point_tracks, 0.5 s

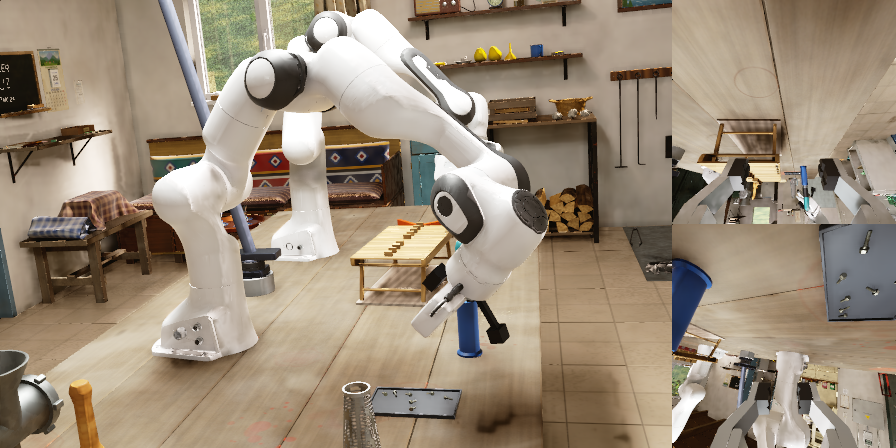R 170 155 1305, -40 63 67, -59 39 -71, 22. L 372 -84 2136, -6 98 -18, 93 -1 -36, 60. Camera 579, -9 -97 -22
0: (472.0, 273.5, 1.224)
1: (441.4, 308.8, 1.320)
2: (429.1, 320.6, 1.290)
10: (470.3, 151.2, 2.158)
11: (483.6, 192.5, 2.121)
12: (454.9, 193.2, 2.150)

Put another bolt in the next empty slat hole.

0: (473.3, 332.8, 1.192)
1: (444.4, 365.9, 1.287)
2: (427.3, 374.5, 1.261)
10: (470.4, 151.2, 2.158)
11: (483.7, 192.5, 2.121)
12: (454.9, 193.2, 2.150)
